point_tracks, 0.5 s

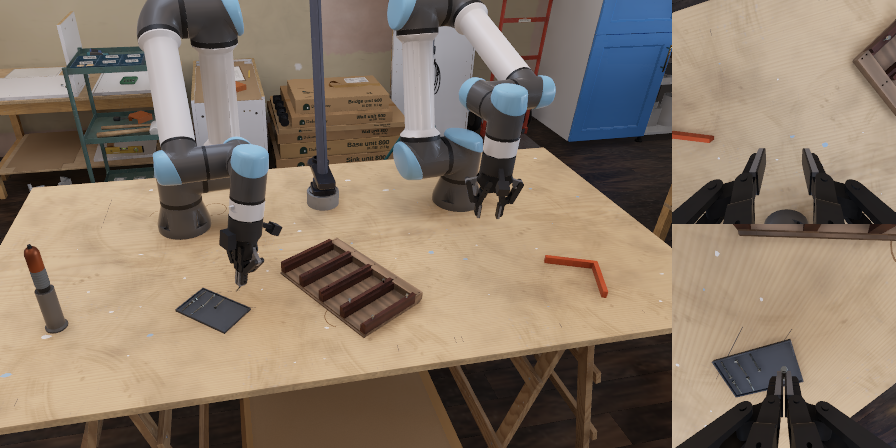R -214 115 1233, -14 90 42, 68 39 -62, 2. L 370 -37 1319, -1 85 53, -100 -4 4, 40. Camera 1615, 1 -85 -53
0: (244.1, 226.3, 1.183)
1: (237.7, 271.7, 1.239)
2: (243.2, 276.0, 1.226)
10: (496.5, 162.7, 1.256)
11: (475.5, 207.2, 1.320)
12: (500.6, 208.3, 1.318)

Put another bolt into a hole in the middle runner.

0: (263.4, 228.7, 1.165)
1: (292.1, 257.1, 1.250)
2: (295.4, 261.8, 1.234)
10: (496.6, 162.6, 1.256)
11: (475.5, 207.2, 1.320)
12: (500.7, 208.3, 1.318)
